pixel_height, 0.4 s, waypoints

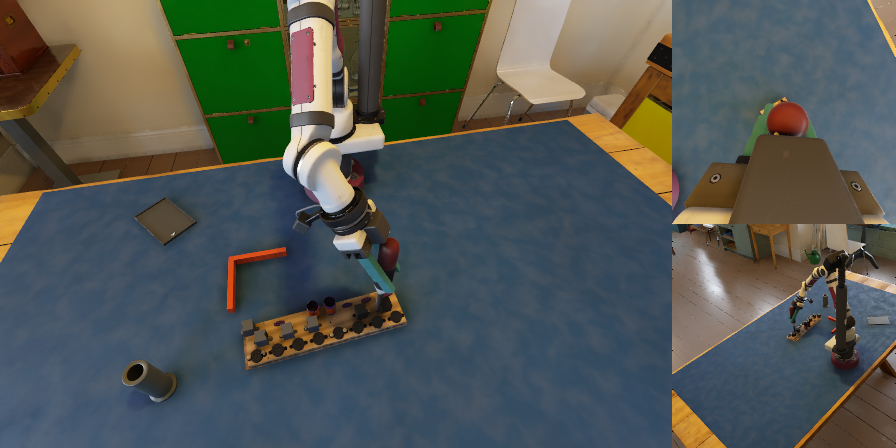R 76 456 266, 46 87 -16, -33 0 -94, 31. Camera 614, -2 77 64, 100 3 0

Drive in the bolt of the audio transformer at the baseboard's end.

R389276154499500500469
